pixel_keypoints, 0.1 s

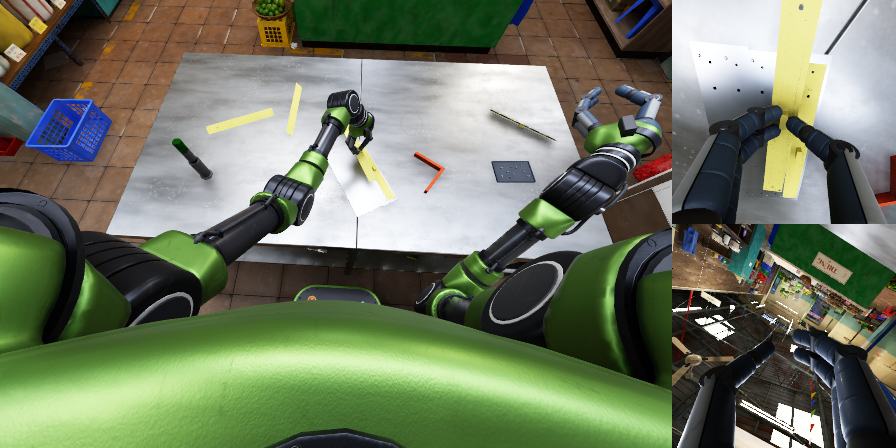R 544 -256 470, 24 -90 37, -80 3 59, 19, tips 0 -19 146, 12 17 147, -12 17 147. L 87 -292 904, 0 37 93, 91 -38 15, 4, tips 0 11 145, 12 -11 147, -12 -10 147. Base. Camera 1559, 0 -36 -93

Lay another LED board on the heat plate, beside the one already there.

R781377500782304504757312497t500500500i500500500m500500500 L524351499523386499521387500t500497499i500503499m500501500
